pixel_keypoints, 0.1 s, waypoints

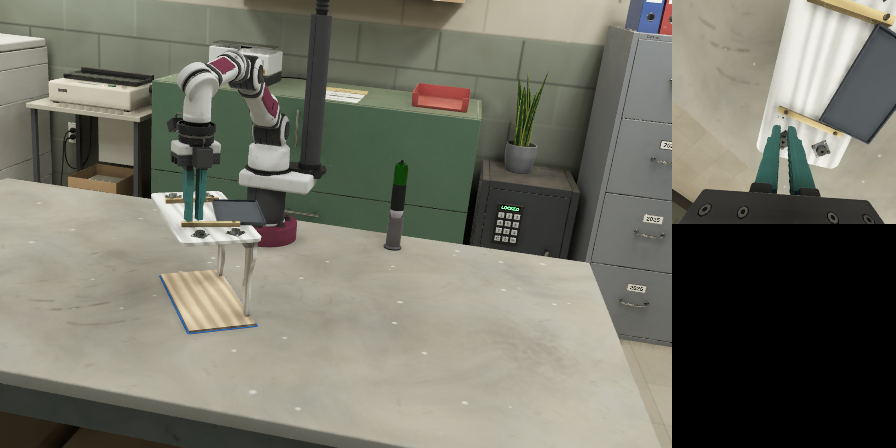R -266 -19 1376, -9 94 32, 83 -10 55, 9. Camera 669, 9 -94 -32

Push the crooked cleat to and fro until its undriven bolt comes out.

R364388510353480511371479510
